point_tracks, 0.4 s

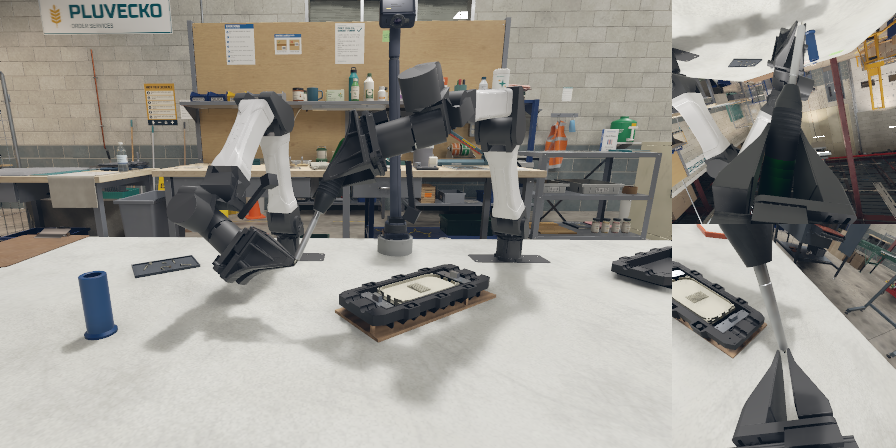R -78 59 609, 73 54 -41, -34 -24 -91, 9. L -5 -74 616, -94 23 24, -29 -23 -93, 35. Camera 312, 0 -98 -22
0: (243.3, 219.9, 0.659)
1: (292.3, 259.6, 0.622)
2: (284.3, 256.9, 0.595)
10: (402.2, 160.4, 0.587)
11: (327.2, 173.7, 0.591)
12: (337.0, 184.8, 0.642)

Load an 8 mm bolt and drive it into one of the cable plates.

0: (233.6, 218.7, 0.665)
1: (281.6, 257.8, 0.630)
2: (273.3, 255.1, 0.603)
10: (402.7, 161.1, 0.589)
11: (328.9, 176.1, 0.597)
12: (336.9, 184.8, 0.639)
